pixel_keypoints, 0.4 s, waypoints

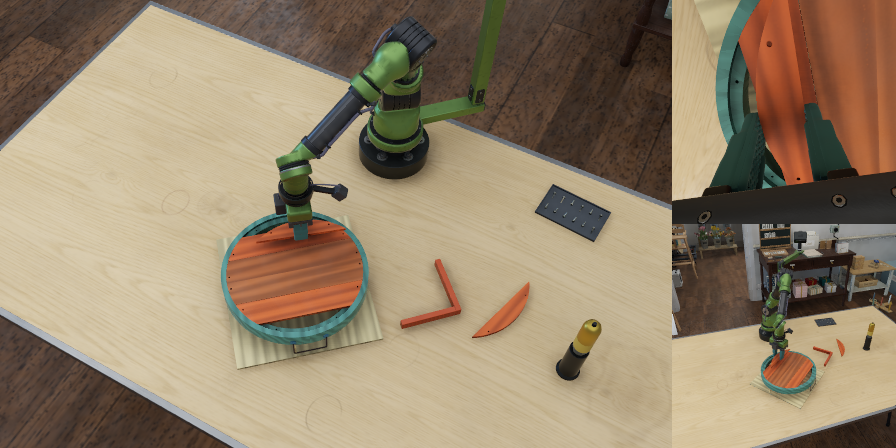R -78 4 1638, 1 52 86, 16 84 -51, 35. Camera 1468, -1 -56 -83

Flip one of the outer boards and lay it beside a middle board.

R448465495450497493454523498
